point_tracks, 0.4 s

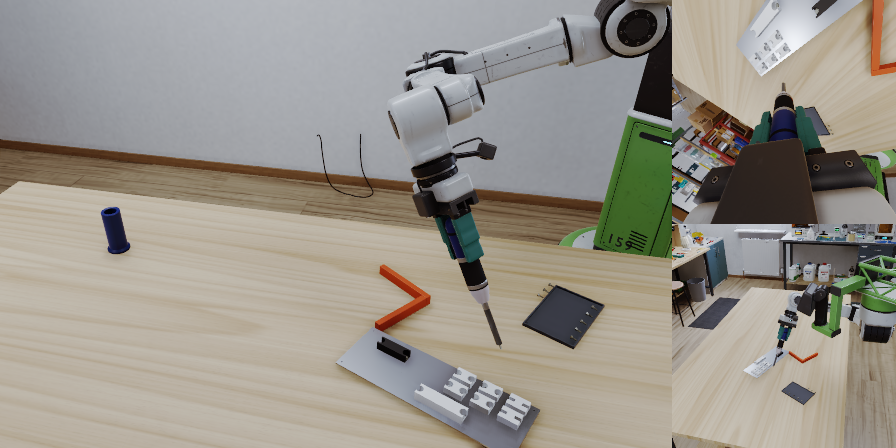R 202 42 911, 37 91 19, -36 -5 93, 33. Base. Camera 721, 0 -85 -53
0: (438.1, 179.0, 0.888)
1: (474.1, 251.3, 0.887)
2: (454.9, 248.2, 0.936)
base: (0.000, 0.000, 0.000)

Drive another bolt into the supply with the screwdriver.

0: (466.1, 200.0, 0.772)
1: (480.6, 282.8, 0.806)
2: (464.1, 273.7, 0.835)
